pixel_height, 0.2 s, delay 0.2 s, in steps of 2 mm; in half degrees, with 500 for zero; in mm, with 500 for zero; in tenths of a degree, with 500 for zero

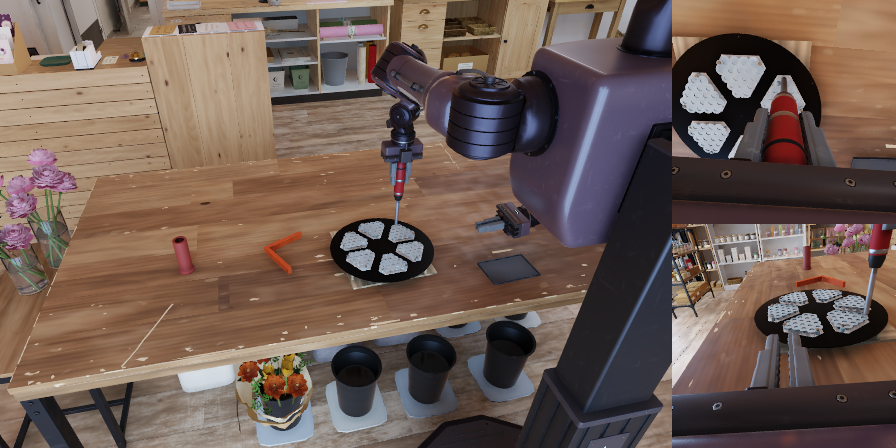R 405 768 1072, -97 13 -19, -19 0 98, 8. L 182 683 1198, 0 100 0, 98 0 20, 29. Base. Camera 1644, -1 58 82, 100 1 0

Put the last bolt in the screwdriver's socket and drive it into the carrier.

R480226438500500500501 L399180479500500500471
